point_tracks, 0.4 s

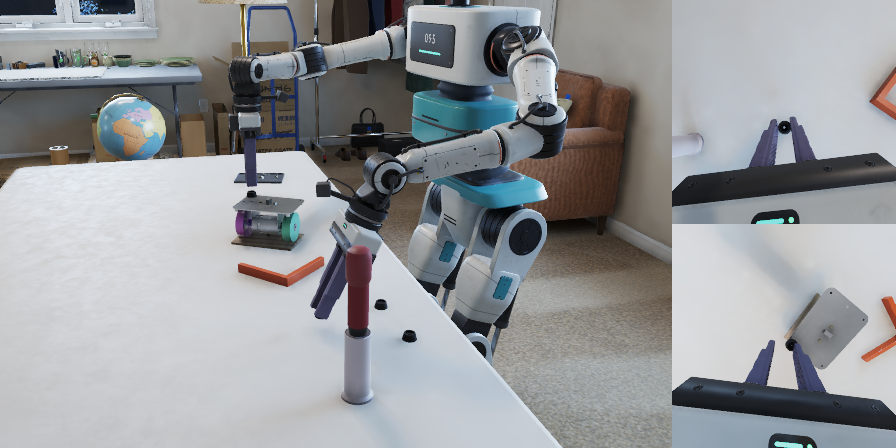R -206 -109 1577, 0 94 34, 19 33 -92, 34. L -26 145 1136, -42 88 21, -24 -33 91, 23. Base. Camera 572, 0 -94 -34
0: (247.9, 129.0, 1.537)
1: (249.4, 175.1, 1.602)
2: (250.9, 181.0, 1.552)
10: (348.8, 245.7, 1.111)
11: (317.4, 300.5, 1.156)
12: (322.7, 311.4, 1.117)
base: (0.000, 0.000, 0.000)

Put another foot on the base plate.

0: (250.2, 125.2, 1.621)
1: (253.3, 169.6, 1.682)
2: (251.4, 174.1, 1.641)
10: (326.5, 218.1, 1.168)
11: (299.2, 272.3, 1.210)
12: (300.0, 277.1, 1.190)
